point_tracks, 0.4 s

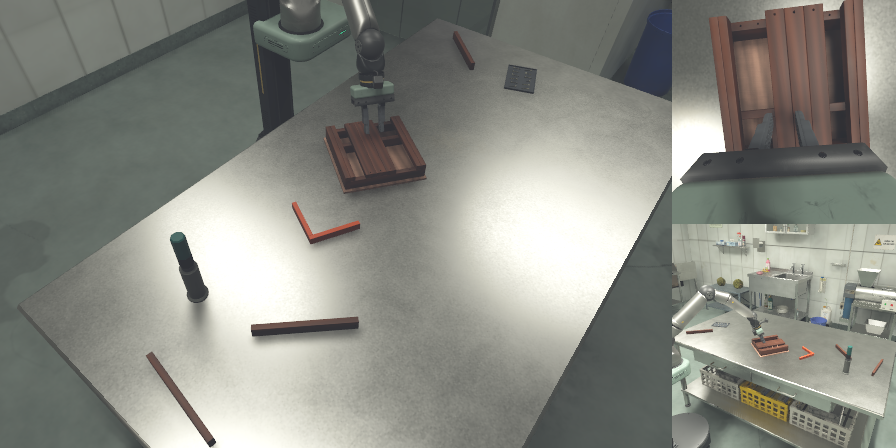R 107 -268 1393, 8 88 46, -97 17 -16, 31. Base. Camera 933, 0 -66 -75
0: (370.8, 83.9, 1.338)
1: (381.8, 125.9, 1.397)
2: (364.2, 128.5, 1.389)
base: (0.000, 0.000, 0.000)

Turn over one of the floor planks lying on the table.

0: (377.7, 80.1, 1.272)
1: (387.3, 120.1, 1.356)
2: (365.4, 123.3, 1.346)
